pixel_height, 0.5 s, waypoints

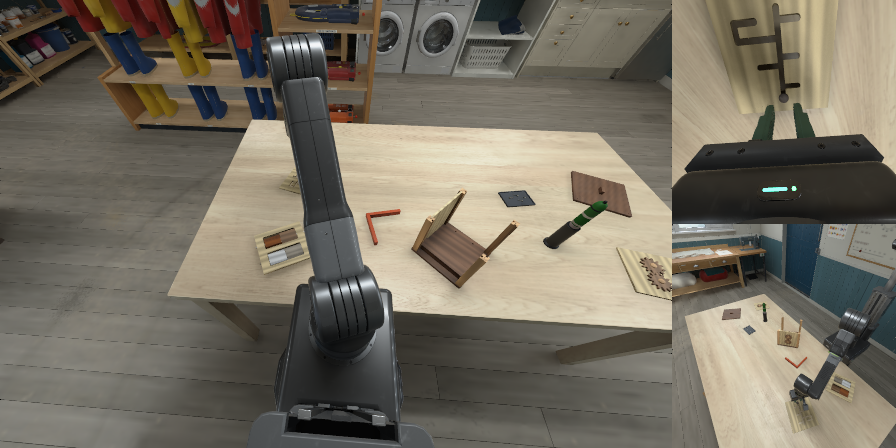R -68 686 749, 0 100 0, 38 0 92, 27. Base. Camera 743, 0 81 59, 100 0 0

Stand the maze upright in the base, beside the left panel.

R319180022500500500499 B500500500
